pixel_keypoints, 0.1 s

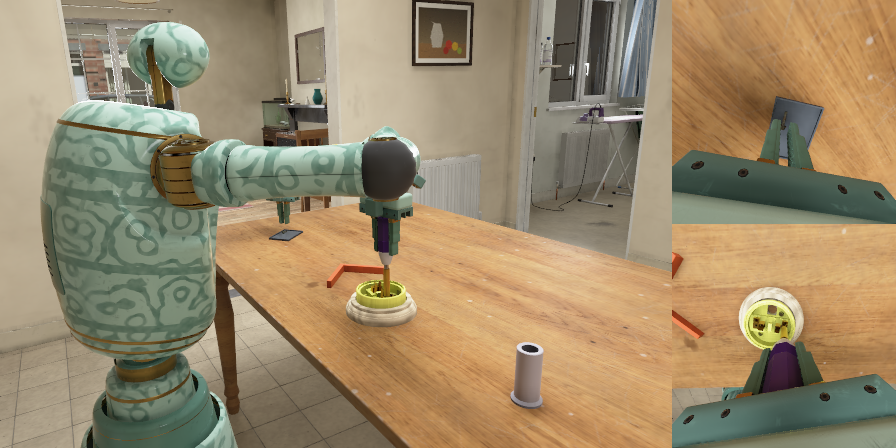R 107 50 1046, 4 96 26, 66 17 -73, 32. L -185 -14 1750, 3 96 26, 92 7 -38, 11. Base. Camera 486, -4 -96 -26

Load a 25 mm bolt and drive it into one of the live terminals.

R548453501542533497556539504 L446444500 B500500500
